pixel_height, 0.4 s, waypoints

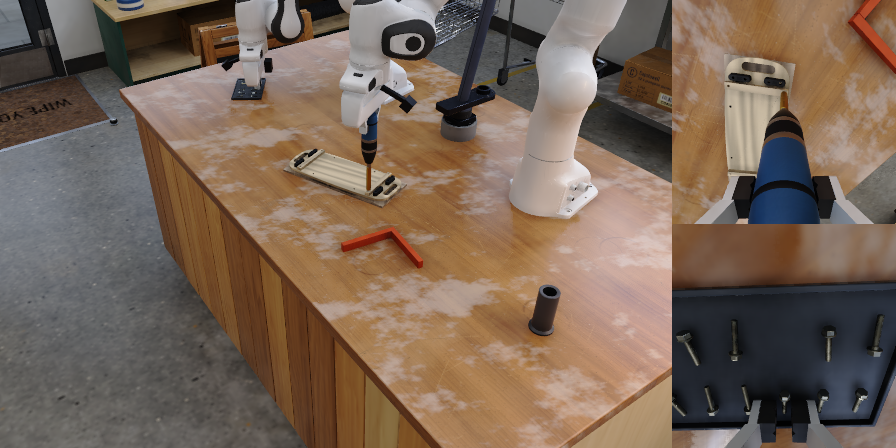R -270 902 1949, 2 100 0, 5 0 100, 10. L 62 706 1309, 0 100 -1, -45 -1 -89, 37. Camera 917, -1 60 80, 100 2 0

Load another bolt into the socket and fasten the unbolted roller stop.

R257083016500498500490 L368123209500500500463
